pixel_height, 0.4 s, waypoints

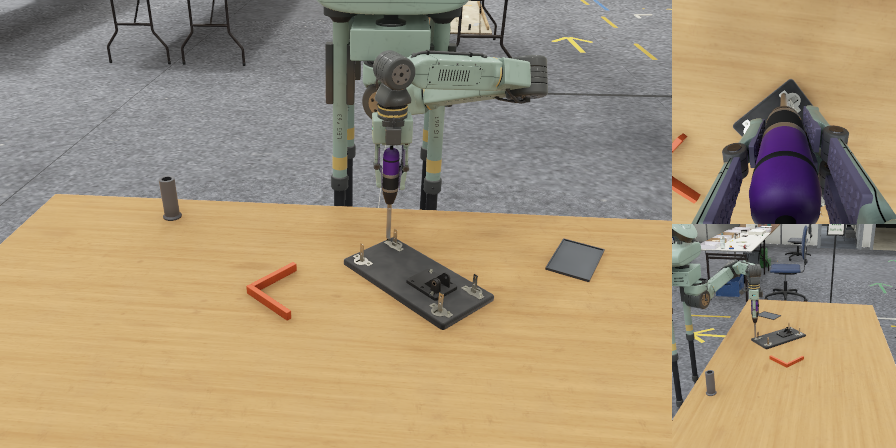R 116 608 1266, 0 100 0, 100 0 0, 36. Base. Camera 788, 0 50 87, 100 1 0

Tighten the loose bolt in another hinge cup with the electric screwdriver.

R389178178500500500485
